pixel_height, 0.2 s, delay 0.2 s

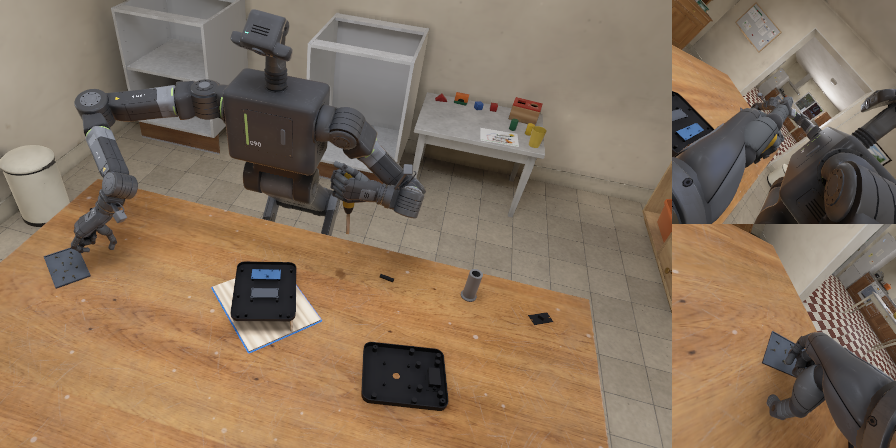R -618 1049 1066, 0 100 1, -90 0 -43, 34, tips 16 8 120, 17 69 107, 6 43 74, -10 40 66, -21 39 59. L 60 794 1182, -61 -8 79, 78 10 62, 0, tips 66 -95 79, 22 -46 81, 5 -42 78, -11 -42 77, -29 -48 75. Base. Camera 1126, 5 65 76, 100 -7 0

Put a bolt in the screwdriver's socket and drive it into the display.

R070264048499472500479t501518486i501491500m500500500r500500500l500500500 L336167332499500500500t499499501i500501496m500499495r500500496l500501498 B500500500
